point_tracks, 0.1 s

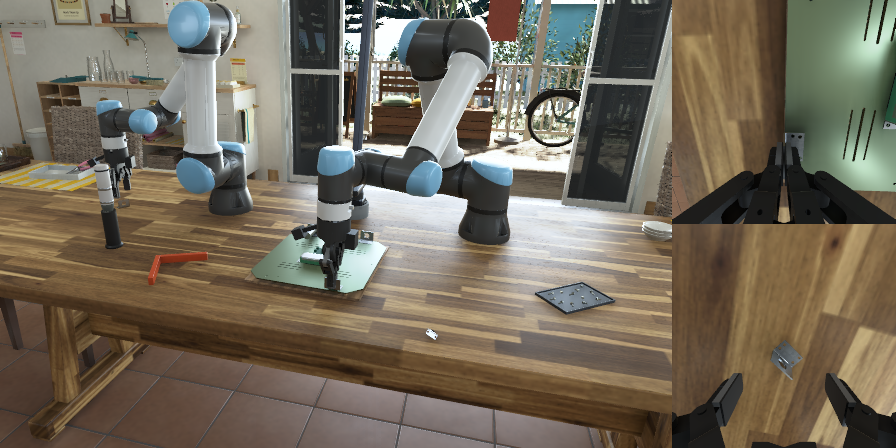R -728 -114 1686, -1 93 37, 0 -37 93, 85. L -8 122 1137, -3 94 35, 29 -33 90, 1. Camera 1338, 1 -93 -37
0: (115.5, 155.0, 1.642)
1: (114.5, 194.4, 1.637)
2: (127.0, 185.0, 1.735)
10: (333.1, 227.6, 1.095)
11: (332.8, 274.4, 1.147)
12: (330.0, 278.3, 1.128)

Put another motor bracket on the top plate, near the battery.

0: (115.5, 154.9, 1.642)
1: (114.5, 194.4, 1.637)
2: (127.0, 184.9, 1.735)
10: (333.0, 227.7, 1.095)
11: (333.6, 273.2, 1.153)
12: (329.0, 279.7, 1.122)
